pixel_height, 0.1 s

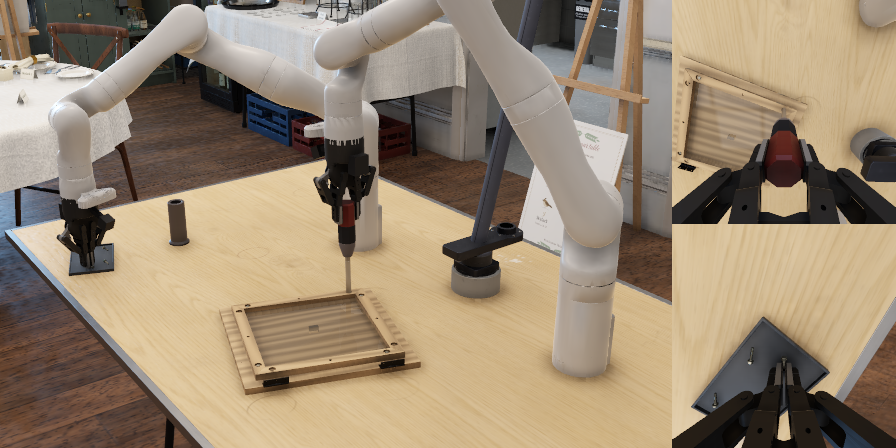R -561 793 1797, 0 100 0, -59 0 -81, 2. L 8 621 1613, 1 100 -2, 80 0 59, 32. Camera 821, -1 37 93, 100 2 0

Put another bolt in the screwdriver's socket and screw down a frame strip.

R086256026500500500499 L346210195500500500490
